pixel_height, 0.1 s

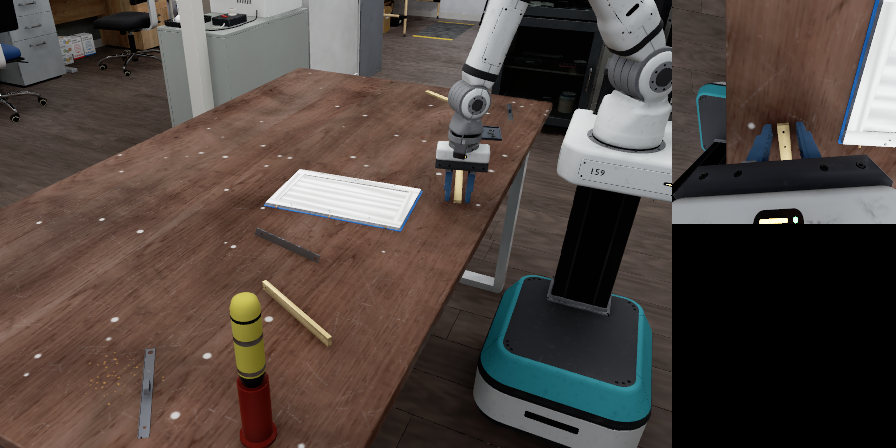R 274 589 1126, 0 100 0, -98 0 21, 34. Base. Camera 603, 0 51 86, 100 0 0

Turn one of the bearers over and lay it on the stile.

R458184035500500500500 B500500500
